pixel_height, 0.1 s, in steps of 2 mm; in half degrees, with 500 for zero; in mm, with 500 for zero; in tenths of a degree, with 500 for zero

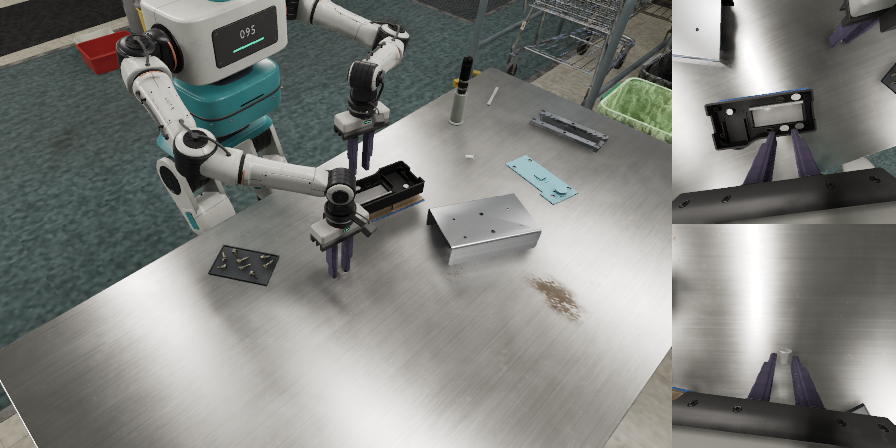R 19 972 832, 0 100 0, -81 0 -59, 27. L 70 857 1078, 0 100 0, -86 0 -51, 28. Base. Camera 1745, 1 70 71, 100 -1 0

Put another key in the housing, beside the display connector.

R338268386500500500480 L358166444 B500500500
